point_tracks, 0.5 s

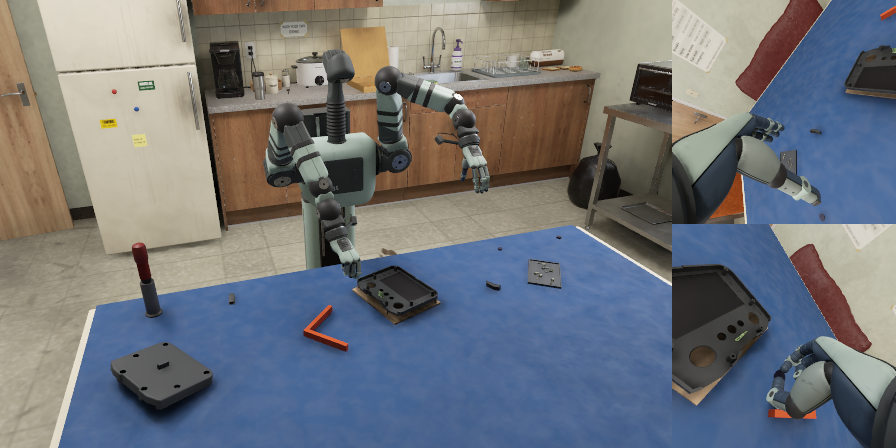R 43 152 1411, 3 90 43, 51 36 -78, 4, tips 14 27 90, 15 50 91, 6 38 54, -8 36 48. L 419 -124 1530, 3 89 45, -27 -42 86, 81, tips 13 10 103, 18 -89 104, 3 -89 105, -11 -90 102. Base. Camera 1615, -3 -90 -44
0: (349.3, 238.7, 1.359)
1: (348.0, 274.0, 1.420)
2: (352.3, 277.7, 1.402)
3: (0.014, 0.027, 0.090)
4: (0.015, 0.050, 0.091)
5: (0.006, 0.038, 0.054)
6: (-0.008, 0.036, 0.048)
10: (473.5, 145.9, 1.476)
11: (461.8, 177.6, 1.573)
12: (478.1, 189.0, 1.486)
13: (0.013, 0.010, 0.103)
14: (0.018, -0.089, 0.104)
15: (0.003, -0.089, 0.105)
16: (-0.011, -0.090, 0.102)
base: (0.000, 0.000, 0.000)

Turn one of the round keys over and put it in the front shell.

0: (376.7, 245.1, 1.395)
1: (374.6, 279.5, 1.455)
2: (378.7, 282.4, 1.440)
3: (0.015, 0.031, 0.088)
4: (0.016, 0.046, 0.090)
6: (-0.008, 0.035, 0.049)
10: (473.7, 146.0, 1.476)
11: (461.9, 177.6, 1.574)
12: (478.4, 189.1, 1.486)
